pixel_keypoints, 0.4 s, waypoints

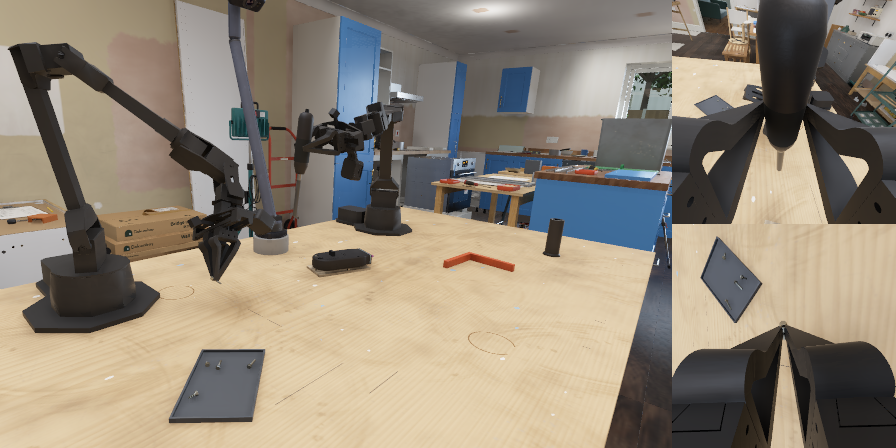R -209 89 688, 3 94 -34, -74 25 63, 2. L -68 -160 816, -79 38 -49, -60 -31 73, 32. Camera 337, 4 -97 -23

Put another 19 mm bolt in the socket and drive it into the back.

R390474574397552567389556550 L511363499461383495473388504
